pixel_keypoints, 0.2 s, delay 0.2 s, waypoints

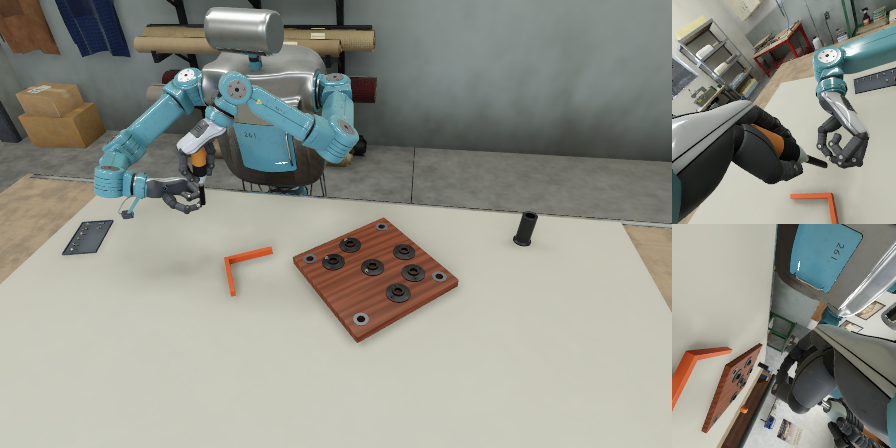R -349 -42 1063, 81 57 -15, 51 -55 66, 0, tips 18 40 106, 19 54 107, 7 45 64. L -326 -119 979, -10 75 65, 73 -39 56, 21, tips 15 -22 125, 24 -59 126, 6 -57 126. Base. Camera 1550, -3 -78 -63

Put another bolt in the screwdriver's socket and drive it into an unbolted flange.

R330436500t500503499i501497498m500500499 L355355500367421496357426504t502486497i499508496m500504498 B500500500
